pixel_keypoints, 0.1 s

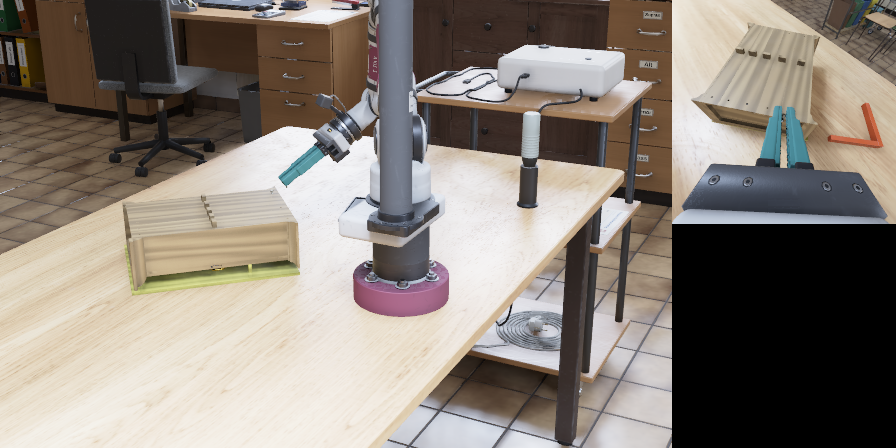R -100 -92 1997, -76 64 -7, -36 -34 87, 6. Camera 1517, -2 -93 -35

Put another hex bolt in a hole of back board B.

R494374498450434499446429496
